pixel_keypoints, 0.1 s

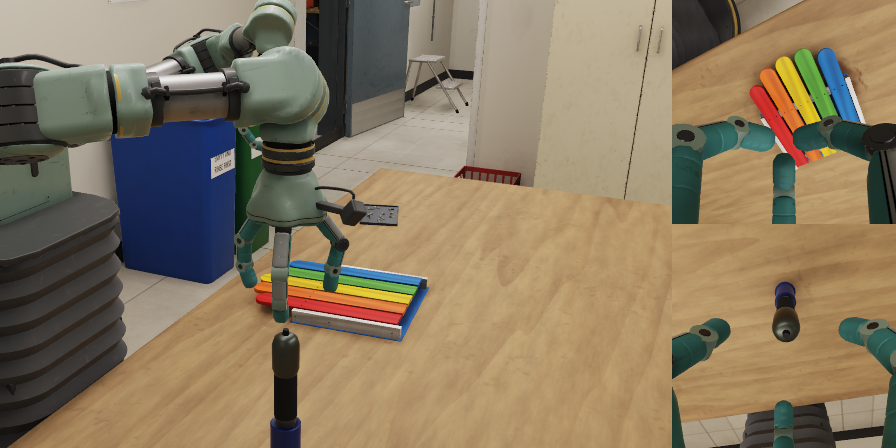R -58 77 919, -3 94 34, -90 13 -42, 96, tips 0 -55 147, 49 28 147, -49 28 147. L -120 -140 1472, -3 94 34, 28 -31 91, 16, tips 0 16 133, 14 -8 133, -14 -8 133. Base. Camera 1421, 2 -94 -34

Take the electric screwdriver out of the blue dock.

R450477507490608504408630508t500503500i496498500m504498500 L436295500439387498434391502t500500500i500500500m499499500 B500500500
